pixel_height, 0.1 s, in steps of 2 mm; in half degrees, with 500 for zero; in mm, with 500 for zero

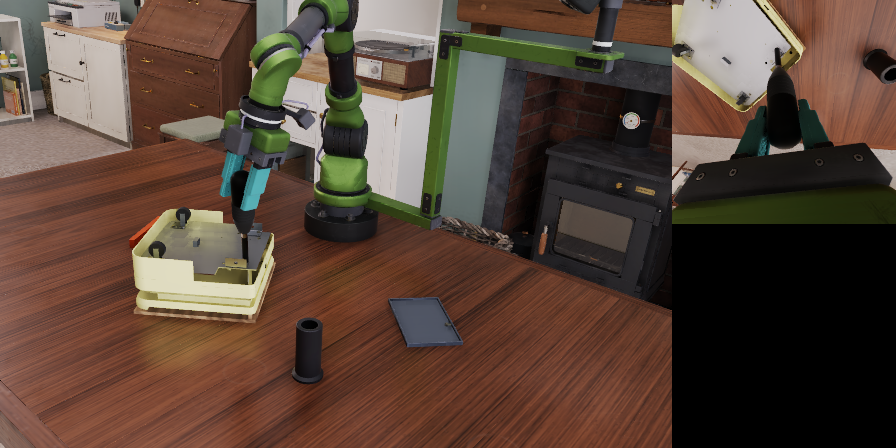R -132 366 938, -25 97 2, 77 21 -61, 37. Camera 1362, 2 40 92, 100 -5 0

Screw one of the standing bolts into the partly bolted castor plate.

R239195498500482494463
